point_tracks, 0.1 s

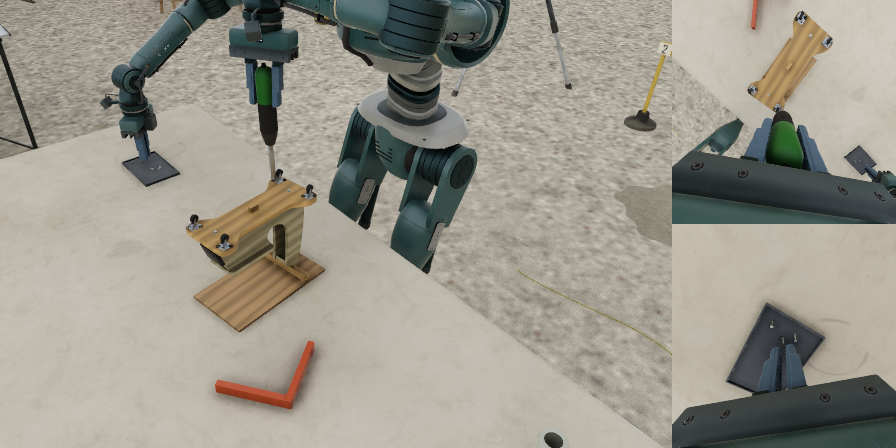R -507 -187 1540, -1 80 60, 12 -60 79, 8. L -127 -227 1046, -3 87 49, -95 -18 26, 34. Base. Camera 800, 0 -80 -60
0: (134.6, 111.1, 1.468)
1: (141.7, 155.2, 1.529)
2: (145.7, 149.9, 1.551)
10: (262.5, 28.2, 0.988)
11: (250.9, 95.4, 1.053)
12: (278.2, 99.0, 1.039)
base: (0.000, 0.000, 0.000)

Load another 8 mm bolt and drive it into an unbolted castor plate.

0: (134.8, 111.0, 1.468)
1: (141.7, 155.2, 1.528)
2: (145.8, 149.8, 1.552)
10: (262.7, 31.5, 0.991)
11: (259.6, 99.4, 1.052)
12: (269.8, 100.7, 1.047)
